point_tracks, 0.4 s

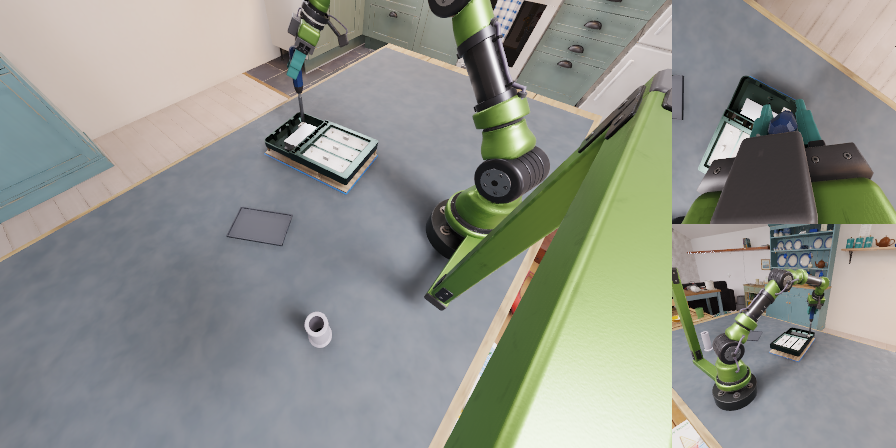R -122 -438 676, -50 49 71, -7 -84 54, 34. Camera 533, 0 -55 -84
0: (310.1, 21.7, 0.590)
1: (291.6, 72.8, 0.661)
2: (292.2, 63.4, 0.690)

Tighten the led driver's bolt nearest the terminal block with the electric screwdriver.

0: (315.5, 9.3, 0.563)
1: (295.8, 61.0, 0.643)
2: (296.0, 57.5, 0.653)
